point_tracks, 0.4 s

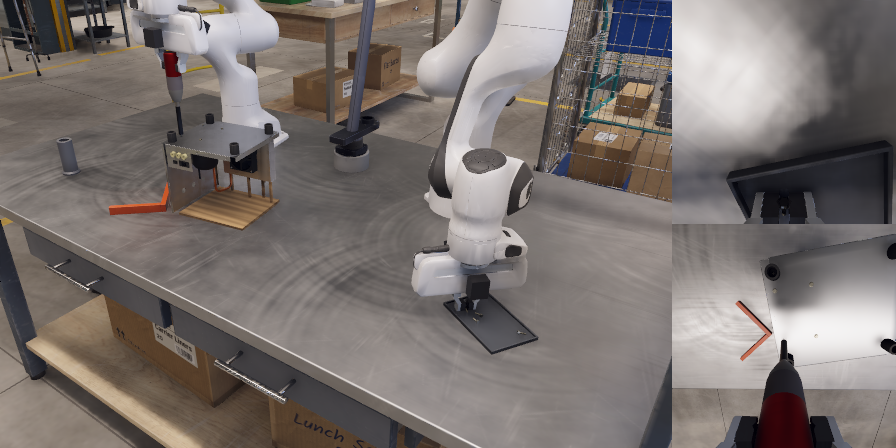R -352 -344 1252, -1 88 48, 81 28 -51, 34. L 235 144 1053, 0 88 48, 99 -7 13, 6. Camera 1408, 0 -88 -48
0: (164.4, 5.1, 1.194)
1: (163.6, 62.0, 1.266)
2: (180.4, 65.6, 1.238)
10: (471.9, 245.3, 0.996)
11: (471.4, 301.5, 1.055)
12: (457.7, 302.8, 1.051)

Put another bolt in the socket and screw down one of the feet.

0: (164.6, 7.0, 1.196)
1: (169.2, 64.8, 1.259)
2: (175.5, 66.2, 1.249)
10: (475.0, 241.0, 1.005)
11: (472.8, 297.1, 1.064)
12: (462.4, 298.1, 1.061)
